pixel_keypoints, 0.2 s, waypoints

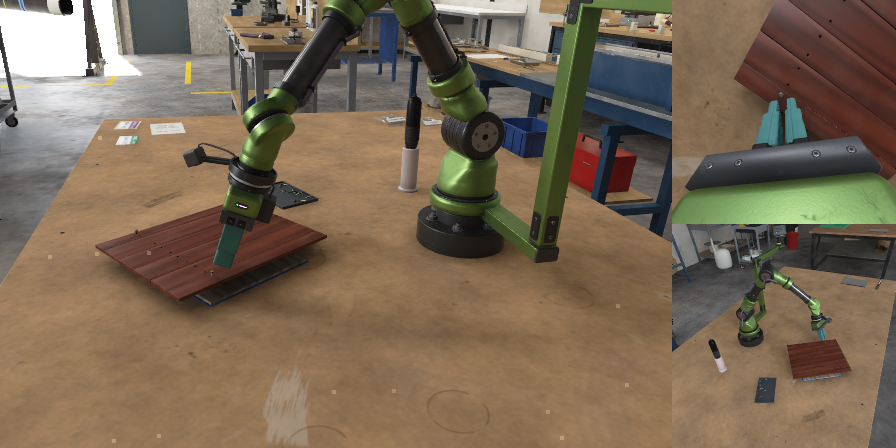R -170 48 858, -35 86 37, -3 -40 91, 11. Camera 459, 2 -92 -40

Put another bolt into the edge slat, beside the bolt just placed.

R419406543405510560418502554
